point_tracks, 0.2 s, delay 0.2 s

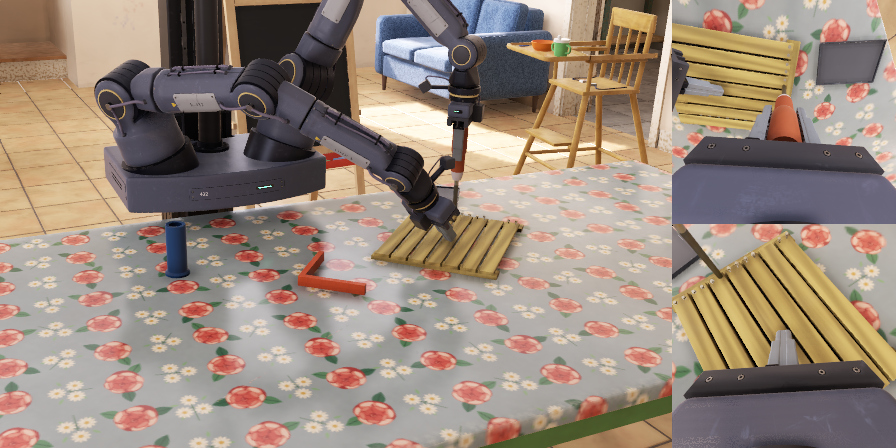R 240 22 1796, 49 58 65, 63 29 -73, 0. L 275 -159 1897, -3 93 37, 31 -34 89, 34. Base. Camera 1446, 2 -93 -36
0: (424.2, 199.6, 1.718)
1: (444.8, 231.9, 1.803)
2: (451.7, 234.7, 1.789)
10: (462.5, 98.9, 1.852)
11: (460.4, 148.5, 1.921)
12: (455.9, 155.0, 1.873)
base: (0.000, 0.000, 0.000)

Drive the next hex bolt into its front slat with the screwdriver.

0: (424.0, 201.6, 1.720)
1: (444.3, 234.0, 1.806)
2: (451.1, 236.9, 1.791)
10: (469.3, 93.0, 1.843)
11: (465.7, 145.1, 1.895)
12: (464.1, 147.4, 1.878)
